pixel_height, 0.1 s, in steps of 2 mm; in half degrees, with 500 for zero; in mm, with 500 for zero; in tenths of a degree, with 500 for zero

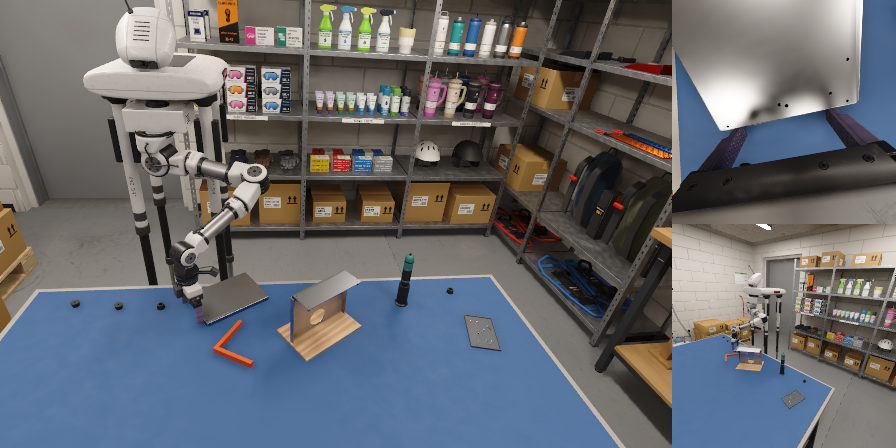R -422 927 977, 0 100 -1, 64 -1 -77, 110. Base. Camera 1700, 3 50 87, 100 -7 0

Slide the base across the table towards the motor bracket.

R201303387501507500500
